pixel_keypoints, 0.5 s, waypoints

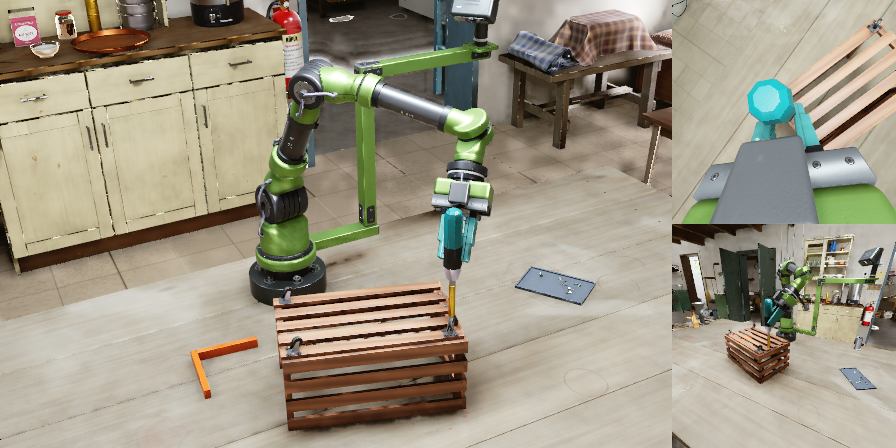R 199 49 1424, -17 98 -14, -94 -12 33, 29. Camera 981, -4 -89 -46

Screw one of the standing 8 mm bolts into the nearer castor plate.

R627444502623548505611546498
